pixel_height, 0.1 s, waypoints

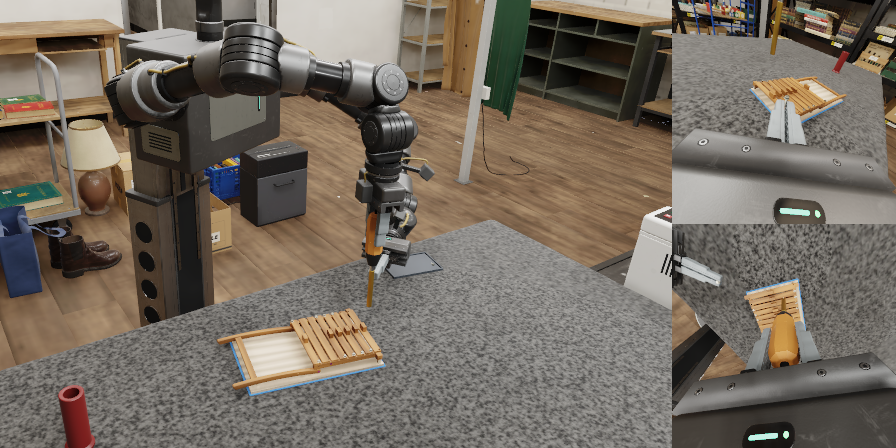R 104 547 1066, -3 100 -2, 36 0 -93, 31. L 125 729 1232, -34 16 -93, -94 0 34, 2. Base. Camera 829, 2 44 90, 100 -5 0

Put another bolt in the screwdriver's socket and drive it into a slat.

R379202302500500500469 L374272099500500500501 B500500500
